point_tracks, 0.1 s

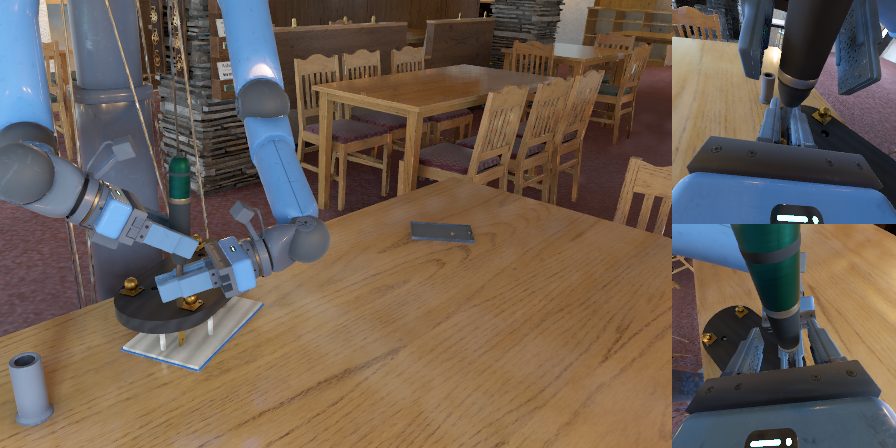R -224 20 876, 74 37 56, 47 32 -82, 62. L -248 93 890, -90 31 -30, -40 -36 84, 14. Base. Camera 573, 3 -92 -38
0: (99.4, 204.6, 0.808)
1: (172.1, 227.7, 0.909)
2: (186.7, 247.1, 0.842)
10: (243.5, 259.5, 0.926)
11: (163.8, 281.1, 0.904)
12: (167.7, 291.6, 0.876)
base: (0.000, 0.000, 0.000)

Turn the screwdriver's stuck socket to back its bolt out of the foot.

0: (99.4, 204.7, 0.808)
1: (172.1, 227.8, 0.909)
2: (186.7, 247.2, 0.842)
10: (242.5, 258.5, 0.930)
11: (164.3, 284.0, 0.897)
12: (167.3, 290.1, 0.881)
